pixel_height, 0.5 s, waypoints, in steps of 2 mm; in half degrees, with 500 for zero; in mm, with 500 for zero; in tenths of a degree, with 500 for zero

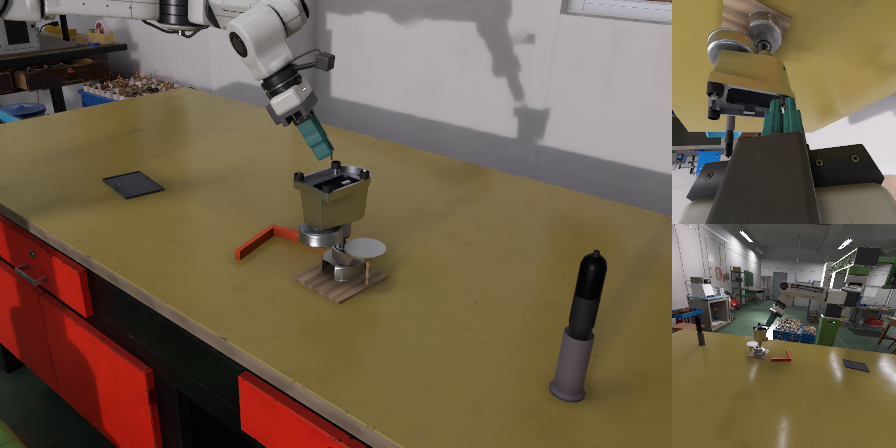R -16 359 1067, 51 86 -7, 15 0 99, 6. Base. Camera 1346, 1 43 90, 100 -2 0

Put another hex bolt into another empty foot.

R327151491500500500494 B500500500
